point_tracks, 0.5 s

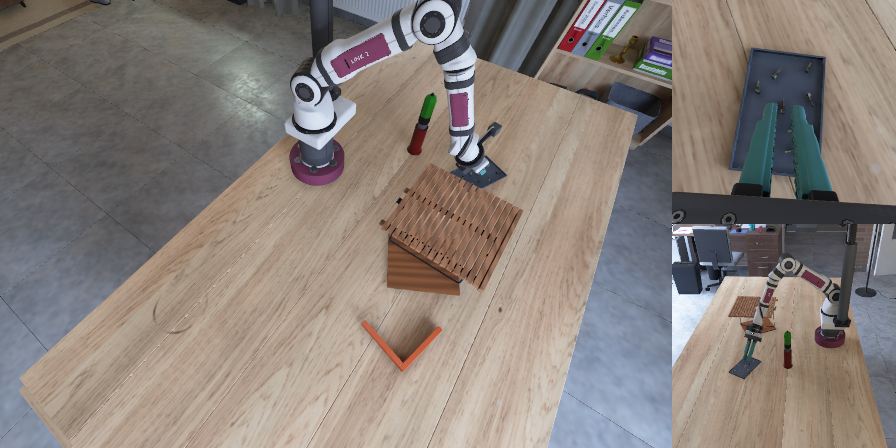R 431 -166 884, 56 8 82, 51 75 -42, 13. Camera 725, 0 -50 -87
0: (471.2, 157.1, 0.785)
1: (474.4, 164.2, 0.891)
2: (482.3, 171.5, 0.877)

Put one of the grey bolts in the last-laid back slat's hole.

0: (471.8, 160.7, 0.807)
1: (474.9, 167.1, 0.912)
2: (482.6, 174.4, 0.898)
